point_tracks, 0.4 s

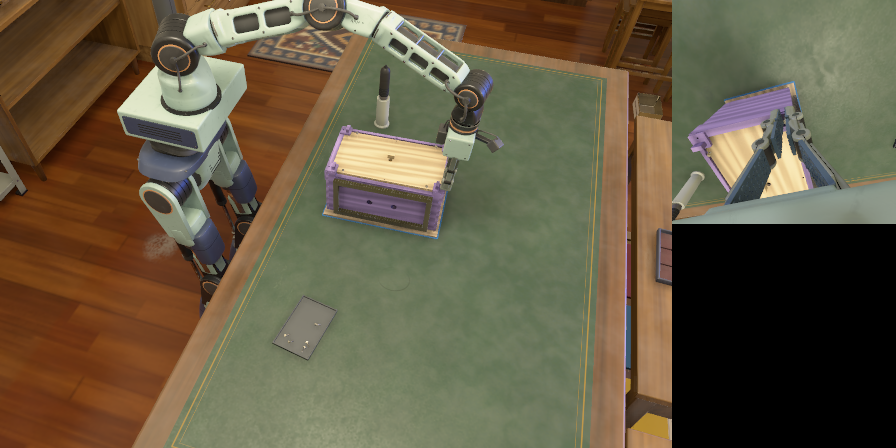R 273 -105 1442, -5 62 78, -26 75 -61, 6. Base. Camera 2000, -1 -64 -77
0: (456.5, 144.9, 1.348)
1: (447.0, 176.5, 1.450)
2: (445.5, 184.1, 1.434)
base: (0.000, 0.000, 0.000)

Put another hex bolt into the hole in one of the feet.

0: (457.2, 145.7, 1.349)
1: (447.6, 177.2, 1.451)
2: (446.1, 184.8, 1.435)
